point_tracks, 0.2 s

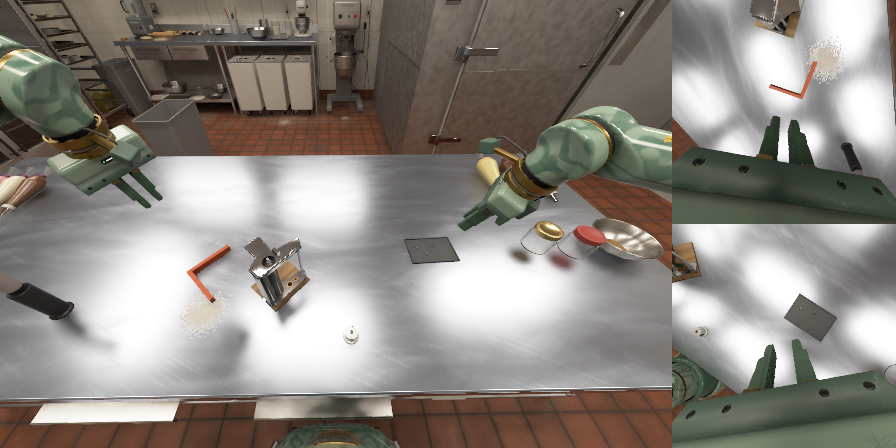R 283 -8 478, -23 47 85, 65 -58 49, 23. L -364 -51 435, 0 55 84, -59 67 -44, 13. Base. Head 0 46. Camera 581, 0 -69 -72
0: (519.6, 184.2, 0.376)
1: (463.6, 225.0, 0.467)
2: (470.9, 213.5, 0.489)
10: (91.9, 145.1, 0.335)
11: (139.7, 202.1, 0.428)
12: (156.0, 191.5, 0.443)
base: (0.000, 0.000, 0.000)
head: (0.000, 0.807)

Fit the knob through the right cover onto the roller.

0: (493.5, 200.4, 0.378)
1: (445.7, 241.3, 0.466)
2: (452.7, 227.3, 0.490)
10: (86.5, 144.4, 0.338)
11: (138.0, 197.7, 0.437)
12: (153.0, 186.6, 0.450)
head: (-0.002, 0.808)
